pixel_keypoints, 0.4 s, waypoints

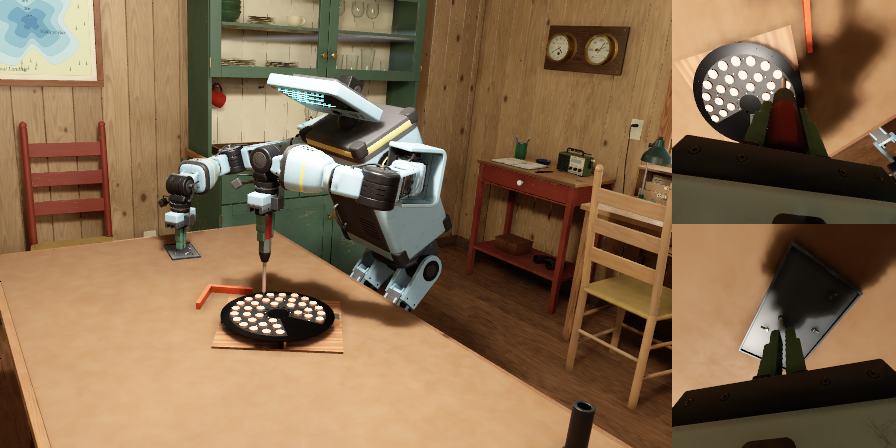R -523 71 2047, -6 95 29, 35 -25 90, 6. L -190 29 1634, -6 95 29, 45 -23 86, 32. Base. Camera 719, 6 -96 -29

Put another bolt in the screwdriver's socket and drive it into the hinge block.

R345479500342532498348527502 L430454501431517493427519510 B501501500
